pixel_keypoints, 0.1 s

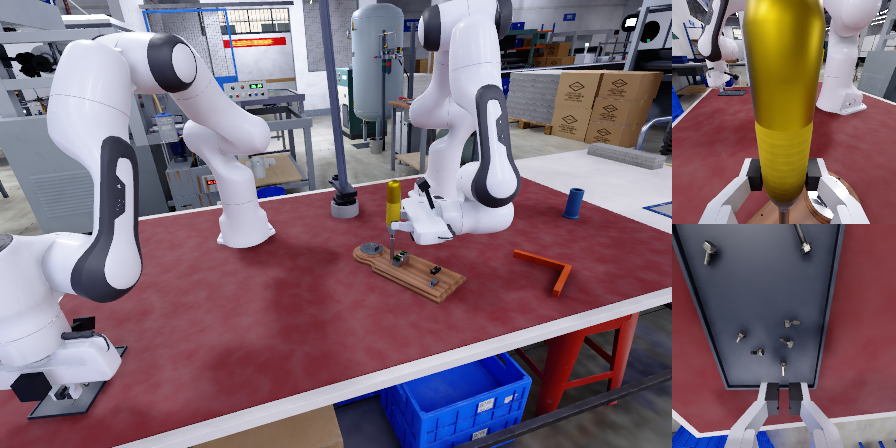R -461 286 579, 5 90 44, 100 -8 3, 8. L 147 -8 852, -100 5 1, -1 -44 90, 34. Camera 519, -6 -90 -44

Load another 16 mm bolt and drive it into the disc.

R201671501222750501242747501 L604490500556491482558496518
